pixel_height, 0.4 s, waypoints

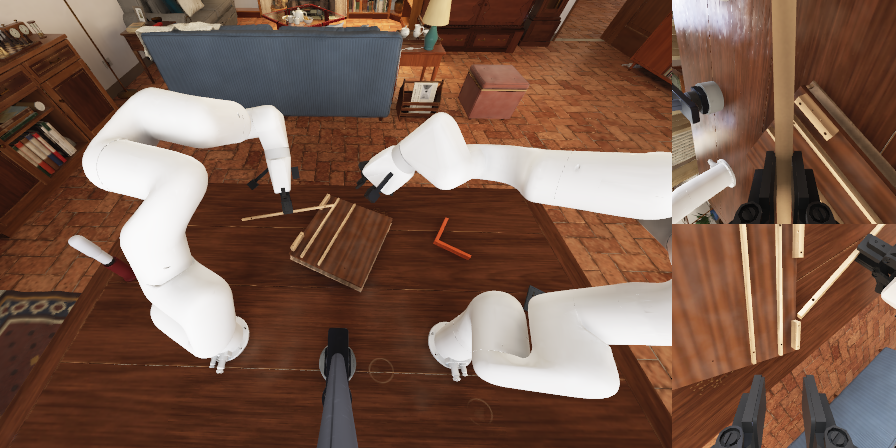R 90 513 509, -48 84 24, -75 -54 38, 28. L -158 611 517, 13 76 -63, -15 65 75, 10. Camera 799, 0 81 59, 100 0 0

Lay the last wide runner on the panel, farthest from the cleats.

R366185285 L305199210482438490490
